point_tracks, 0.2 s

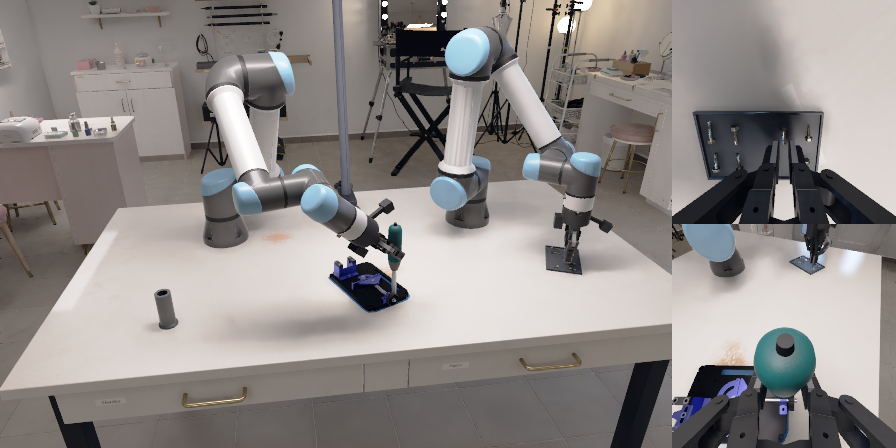R 141 65 1280, 65 41 64, 53 36 -77, 35. L 679 86 1488, 3 90 43, -32 42 -85, 10. Camera 785, -3 -90 -44
0: (361.5, 230.0, 1.203)
1: (384.4, 244.7, 1.302)
2: (397.8, 253.5, 1.259)
10: (574.7, 215.1, 1.436)
11: (567.9, 254.9, 1.475)
12: (567.2, 250.1, 1.500)

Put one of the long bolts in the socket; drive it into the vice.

0: (361.5, 230.5, 1.205)
1: (385.5, 246.2, 1.299)
2: (396.4, 253.4, 1.264)
10: (575.7, 215.9, 1.436)
11: (568.9, 255.6, 1.475)
12: (568.1, 250.8, 1.501)
